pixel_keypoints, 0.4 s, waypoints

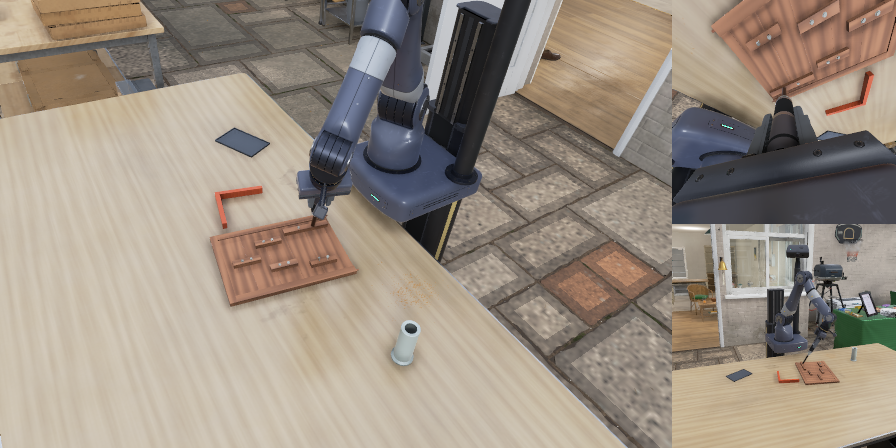R -38 -53 1105, -13 35 93, -98 11 -18, 30. Base. Camera 1641, 8 -73 -68

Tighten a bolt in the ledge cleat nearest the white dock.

R488408491487452485478453490 B500500500
